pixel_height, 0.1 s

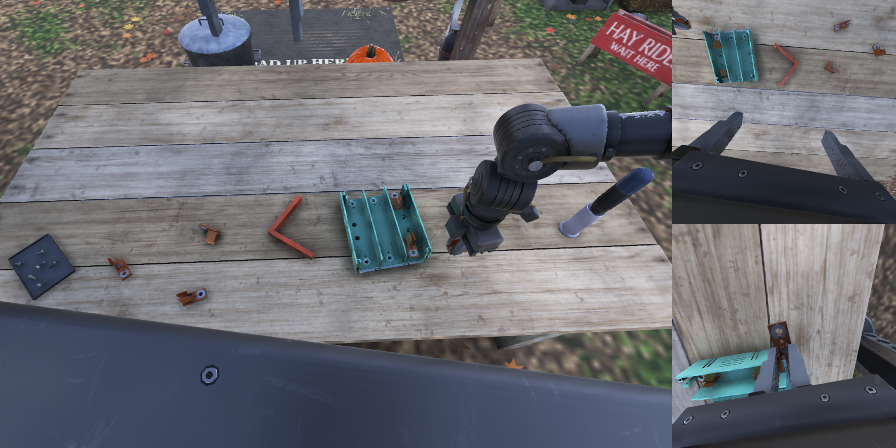R 255 585 284, 0 100 0, 22 0 -98, 14. L -116 240 465, 0 100 0, -99 0 12, 110. Base. Head 7 60. Camera 687, 0 87 50, 100 0 0

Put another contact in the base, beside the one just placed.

R440238112500553501490 L254026448 B500500500
